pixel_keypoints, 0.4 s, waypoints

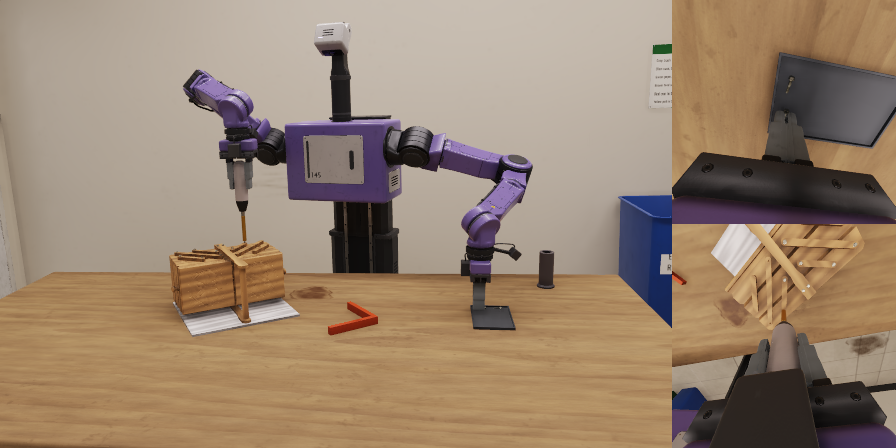R -261 -109 1693, 3 98 21, -99 0 15, 36. L 362 204 1563, 3 98 21, -16 22 -96, 2. Base. Camera 1324, -4 -98 -21

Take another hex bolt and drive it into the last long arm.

R402374499408440501401440498 L642552500641621503640617498 B500500500
